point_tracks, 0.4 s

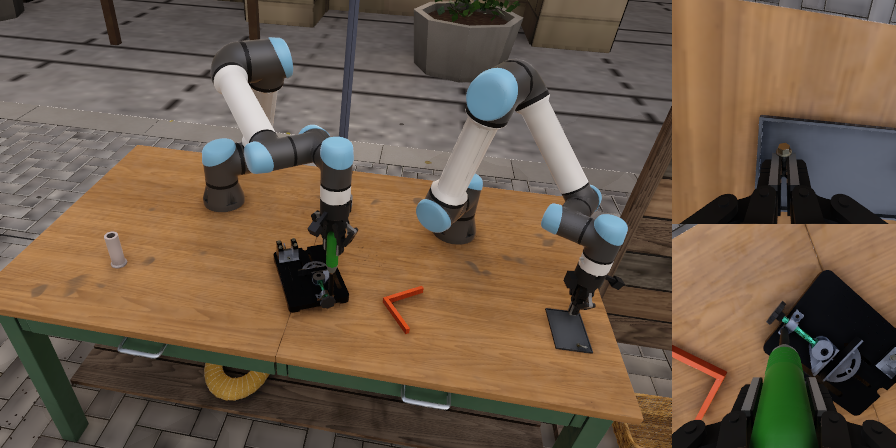R -7 54 1316, -4 80 60, -81 -37 45, 33. L 674 233 1405, -4 81 59, -4 59 -81, 4. Camera 1048, 3 -80 -60
0: (334.0, 205.9, 1.244)
1: (340.6, 247.2, 1.304)
2: (324.3, 239.4, 1.327)
10: (588.4, 274.1, 1.334)
11: (575.5, 308.9, 1.395)
12: (572.6, 302.8, 1.414)

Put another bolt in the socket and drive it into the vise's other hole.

0: (333.7, 207.4, 1.247)
1: (339.0, 247.9, 1.309)
2: (325.6, 241.5, 1.328)
10: (590.7, 269.5, 1.323)
11: (577.3, 304.2, 1.386)
12: (574.8, 299.1, 1.402)
